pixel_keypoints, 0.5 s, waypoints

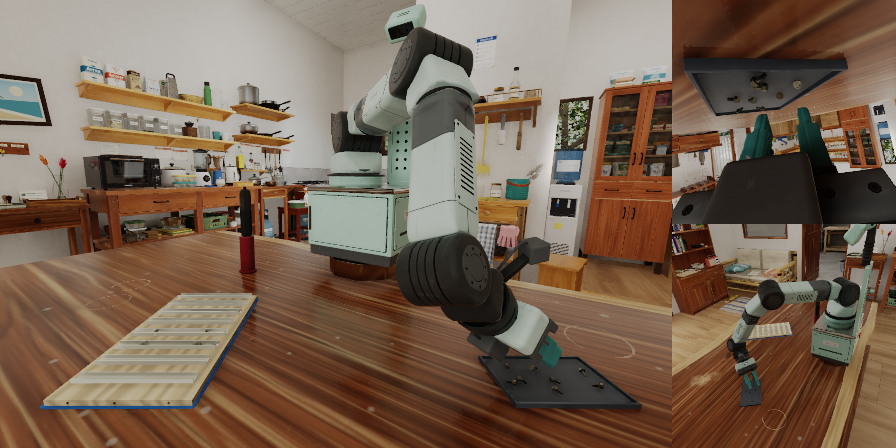R 274 168 414, 73 53 43, -42 -15 89, 28. Camera 270, 1 -99 -16

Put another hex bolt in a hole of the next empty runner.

R637670490711702496676674497
